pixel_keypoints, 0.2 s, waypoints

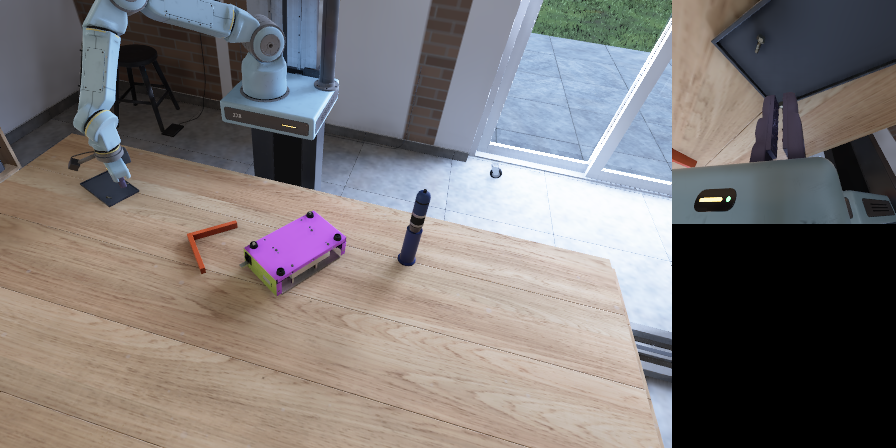R -612 -121 1210, -3 71 71, -59 -59 56, 6. Base. Camera 825, 7 -72 -69

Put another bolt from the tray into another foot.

R275378484289435486288429482 B500500500
